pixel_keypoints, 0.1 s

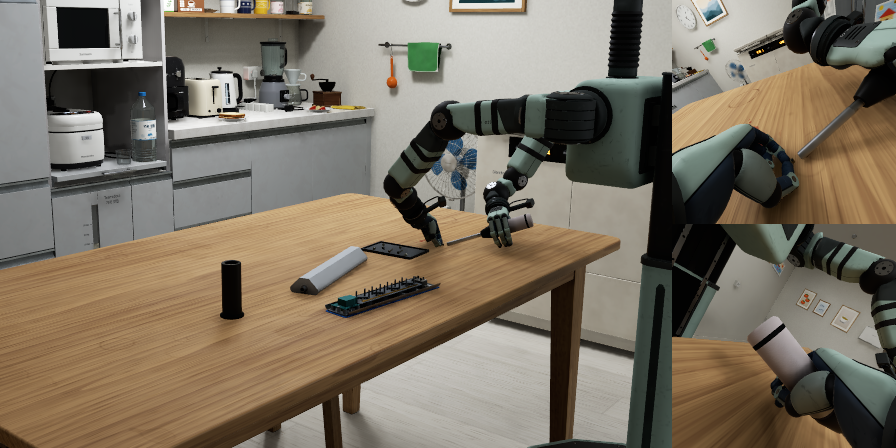R 442 49 2204, 16 92 -37, -38 -29 -88, 0, tips 13 40 101, 18 43 103, 4 30 98, -10 37 99. L 277 60 2272, 44 89 12, -19 22 -96, 0, tips 15 -34 90, 16 -45 91, 6 -37 53, -9 -36 48. Base. Camera 1326, 1 -97 -23

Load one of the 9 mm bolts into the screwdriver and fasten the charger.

R657464500669528500667525500t508524486i498477485m500496497r500499500 L584473500t500497498i501504498m500500500r500500500 B500500500
